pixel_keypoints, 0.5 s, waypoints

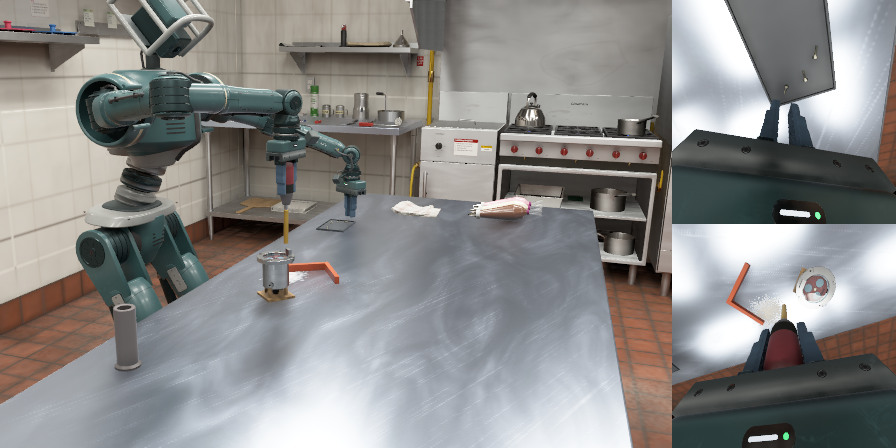R -121 -87 1633, -1 97 23, -45 20 -87, 36. L 51 -38 2359, -2 97 22, -64 -18 74, 14. Base. Camera 553, 1 -97 -24

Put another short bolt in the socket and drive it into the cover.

R450381502453453493448455512 L514433500510481500516484500
